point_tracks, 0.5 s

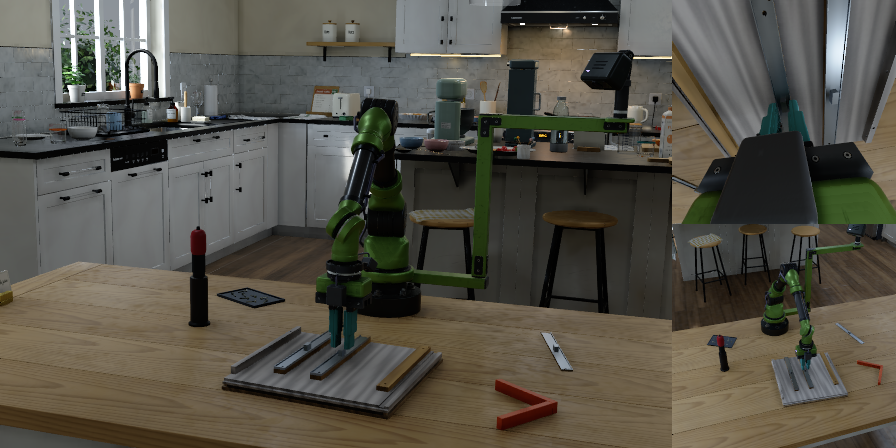R 13 219 1647, -2 98 18, -92 -9 38, 16. Camera 1327, 2 -98 -18
0: (343.2, 277.6, 1.626)
1: (350.5, 341.0, 1.640)
2: (332.9, 338.3, 1.654)

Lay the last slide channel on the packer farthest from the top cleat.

0: (344.0, 250.7, 1.616)
1: (357.3, 315.5, 1.626)
2: (327.7, 311.4, 1.649)
